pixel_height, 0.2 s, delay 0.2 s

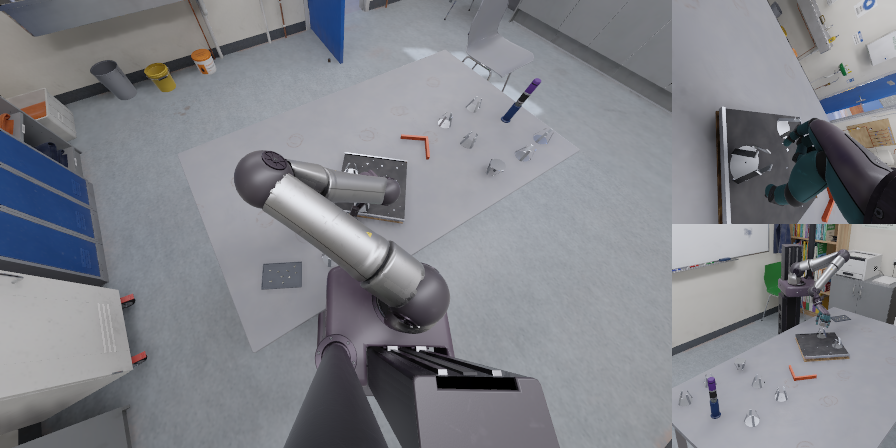R 114 726 463, 25 95 20, -60 -1 80, 43, tips 15 7 124, 15 86 125, 6 43 74, -10 40 66, -21 39 59. Base. Camera 848, 0 91 42, 100 0 0

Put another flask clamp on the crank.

R364192122500500500501t500500500i500500500m500500500r500500500l500500500 B529429553
